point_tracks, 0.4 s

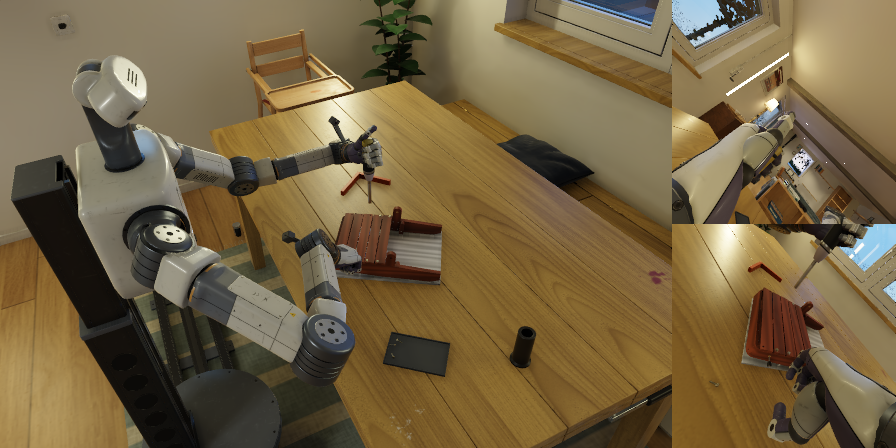R 14 143 1355, 7 77 64, 59 -55 60, 22, tips 17 21 106, 17 73 108, 7 44 74, -10 40 66, -21 39 60. L 74 -185 1371, -17 43 -89, -92 26 30, 0, tips 69 -93 80, 22 -49 86, 5 -43 81, -11 -41 78, -29 -44 74. Base. Camera 1037, -7 -77 -63
0: (337.2, 243.0, 1.278)
1: (335.6, 281.0, 1.342)
2: (344.7, 271.4, 1.367)
3: (0.017, 0.021, 0.106)
4: (0.017, 0.073, 0.108)
5: (0.007, 0.044, 0.074)
6: (-0.010, 0.040, 0.066)
7: (-0.021, 0.039, 0.060)
10: (367.4, 142.3, 1.477)
11: (359.0, 156.0, 1.374)
12: (365.9, 153.8, 1.368)
13: (0.069, -0.093, 0.080)
14: (0.022, -0.049, 0.086)
15: (0.005, -0.043, 0.081)
16: (-0.011, -0.041, 0.078)
17: (-0.029, -0.044, 0.074)
base: (0.000, 0.000, 0.000)

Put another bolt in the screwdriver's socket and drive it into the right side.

0: (323.5, 237.1, 1.288)
1: (320.9, 274.7, 1.353)
2: (328.3, 264.7, 1.381)
4: (0.017, 0.072, 0.107)
6: (-0.010, 0.040, 0.065)
7: (-0.021, 0.039, 0.059)
10: (367.3, 142.0, 1.476)
11: (358.9, 155.8, 1.373)
12: (365.7, 153.6, 1.367)
13: (0.065, -0.095, 0.080)
14: (0.022, -0.048, 0.083)
15: (0.005, -0.043, 0.076)
16: (-0.011, -0.041, 0.074)
17: (-0.029, -0.044, 0.072)
